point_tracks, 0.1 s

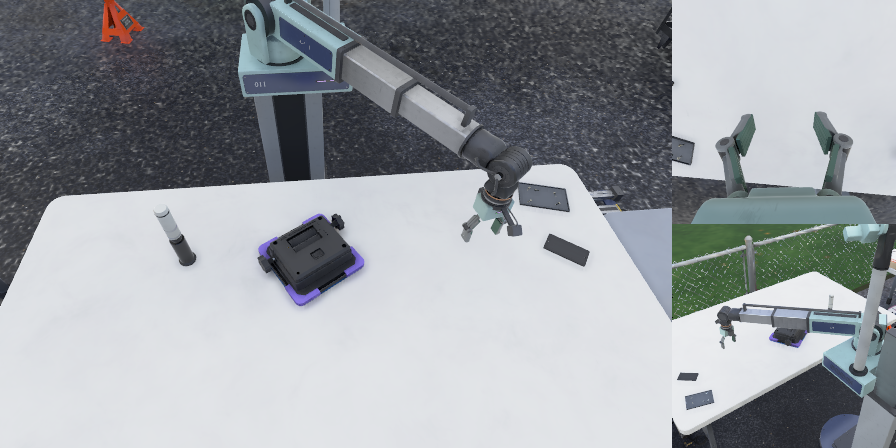R 375 24 1028, 1 64 77, -96 22 -18, 74. Base. Camera 949, 0 -61 -79
0: (493.4, 200.4, 0.936)
1: (495.8, 228.0, 1.036)
2: (463.3, 236.3, 1.019)
base: (0.000, 0.000, 0.000)

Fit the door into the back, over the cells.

0: (520.0, 200.9, 0.947)
1: (518.2, 225.8, 1.052)
2: (490.2, 238.8, 1.026)
